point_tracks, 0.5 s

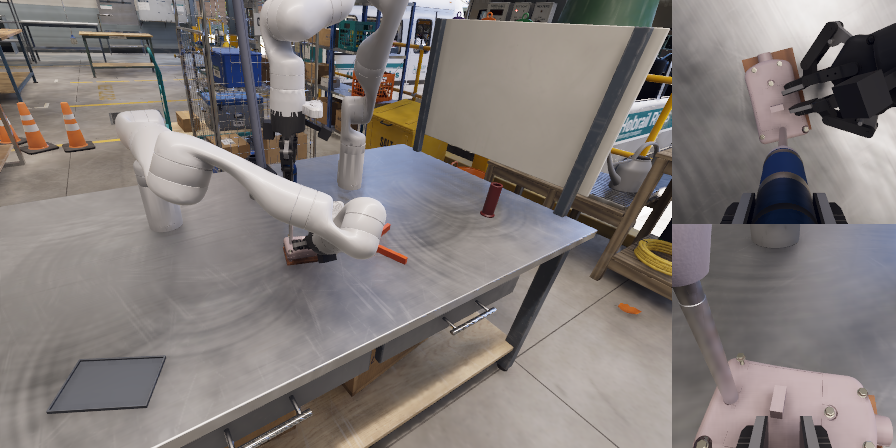R -66 47 870, -36 13 92, 91 -18 38, 19. L -110 -120 798, -5 86 51, 3 51 -86, 33. Camera 554, 6 -86 -52
0: (324.8, 237.1, 0.759)
1: (302.2, 243.0, 0.862)
2: (316.3, 240.1, 0.877)
10: (287.1, 120.3, 0.737)
11: (287.1, 176.4, 0.775)
12: (289.1, 167.8, 0.821)

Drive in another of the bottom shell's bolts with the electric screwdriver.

0: (324.0, 240.0, 0.764)
1: (301.6, 245.8, 0.867)
2: (315.6, 242.9, 0.882)
10: (286.8, 113.3, 0.724)
11: (287.1, 169.6, 0.769)
12: (288.6, 163.2, 0.803)
